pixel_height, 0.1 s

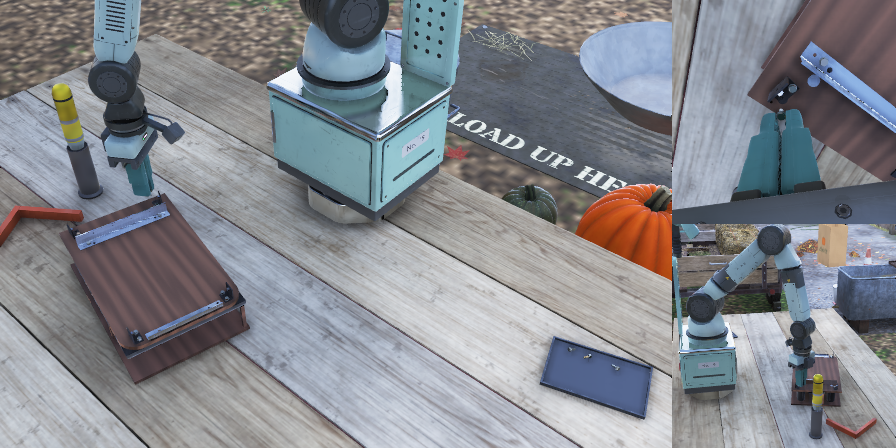R -347 764 982, 0 100 0, -18 0 -98, 6. Camera 871, -1 66 75, 100 1 0

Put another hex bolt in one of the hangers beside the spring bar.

R146190098500500500494
